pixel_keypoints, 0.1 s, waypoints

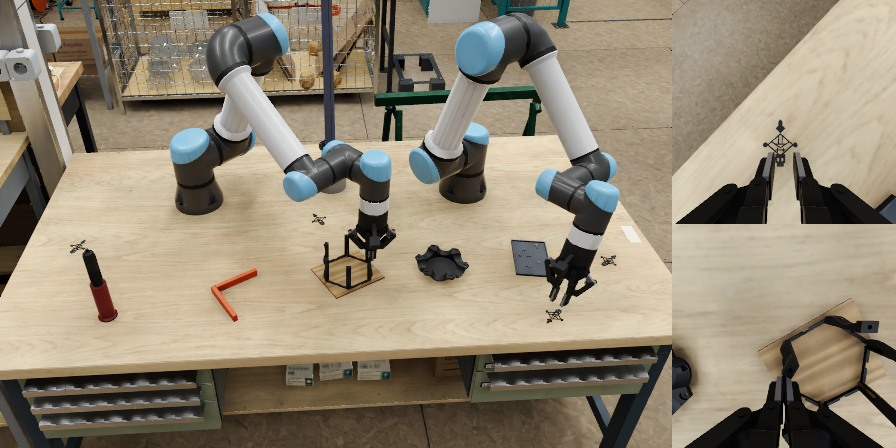R 93 75 1690, -1 79 62, -100 1 -2, 2. L 559 176 1580, -20 88 42, -71 -43 56, 20. Camera 1168, -1 -79 -61

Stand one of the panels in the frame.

R536489501536542501531543501 L739542500715598500729610500
